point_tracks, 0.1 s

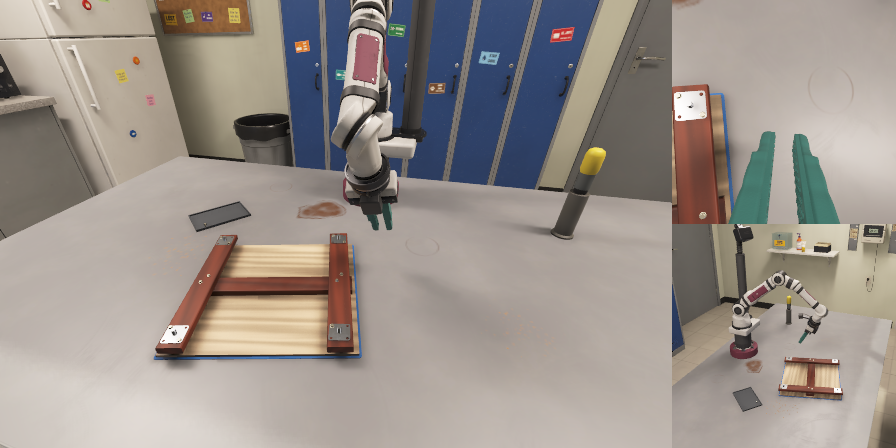R 91 0 615, 26 50 82, 96 -3 -28, 15. Camera 434, -2 -85 -52
0: (371.0, 186.3, 0.516)
1: (372.3, 223.1, 0.620)
2: (390.0, 222.5, 0.610)

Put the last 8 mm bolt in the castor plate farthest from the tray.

0: (341.0, 183.3, 0.528)
1: (344.2, 223.3, 0.628)
2: (361.5, 222.5, 0.621)
